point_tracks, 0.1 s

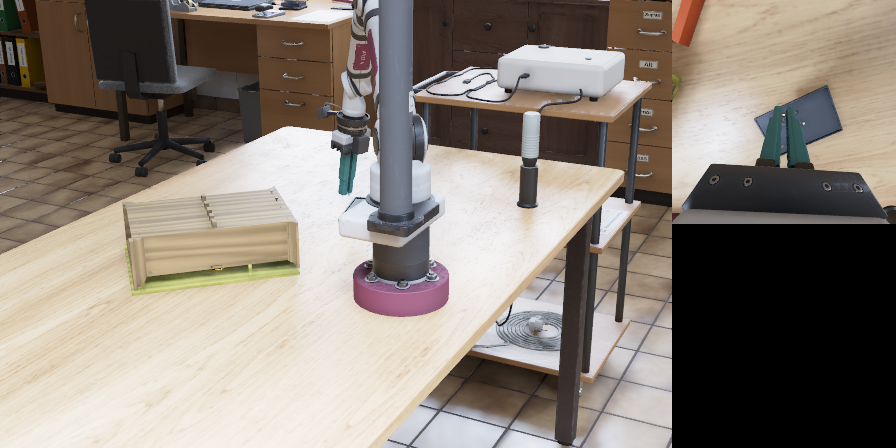R 21 -78 2179, -9 88 47, 72 -27 64, 6. Camera 1517, -2 -93 -35
0: (350.0, 136.7, 2.123)
1: (340.4, 188.7, 2.171)
2: (348.9, 185.8, 2.188)

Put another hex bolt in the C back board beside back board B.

0: (347.3, 136.3, 2.098)
1: (334.5, 187.6, 2.148)
2: (340.1, 185.1, 2.163)
